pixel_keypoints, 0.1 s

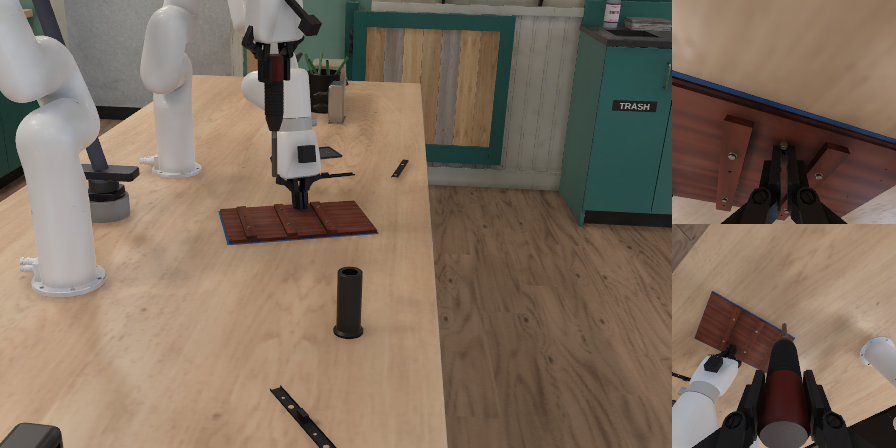R -110 -278 1322, -2 93 37, -71 25 -66, 34. L -80 -58 1660, 6 98 18, 84 -15 52, 5. Camera 593, 2 -93 -37

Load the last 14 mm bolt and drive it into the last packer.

R437160500442264491433265508 L459380501469460502457462499
